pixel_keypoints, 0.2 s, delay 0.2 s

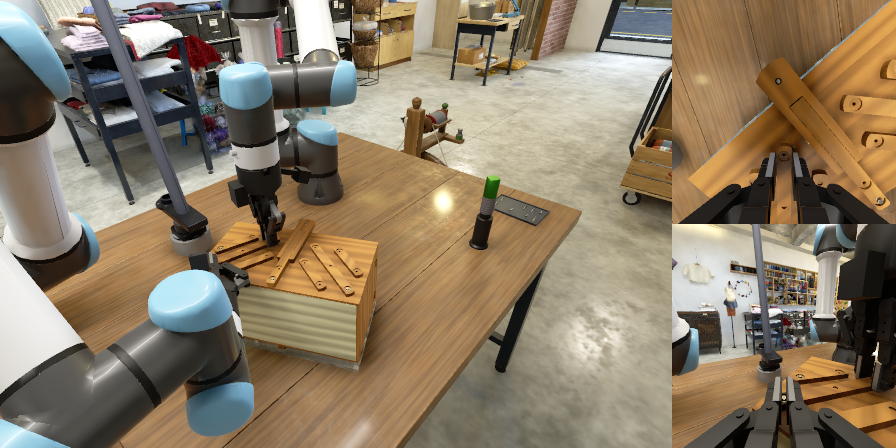R -223 72 666, -32 -51 80, 95 -21 25, 4. L -129 16 728, 3 82 57, 55 46 -70, 15. Camera 619, -3 -82 -57

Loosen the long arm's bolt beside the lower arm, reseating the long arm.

R379632505369564505379560503 L423427499434514506429507492
